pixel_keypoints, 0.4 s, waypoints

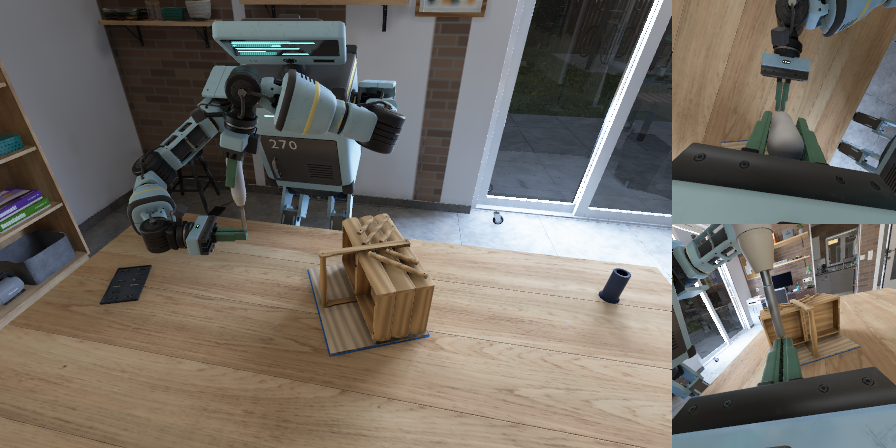R -238 27 920, 100 0 6, 5 54 -84, 2. L -236 -106 835, -26 80 54, 4 -54 84, 34. Base. Camera 1468, 0 -84 -54

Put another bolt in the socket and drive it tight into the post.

R358514499407509502405519495 L404363507401429501395442512 B500500500
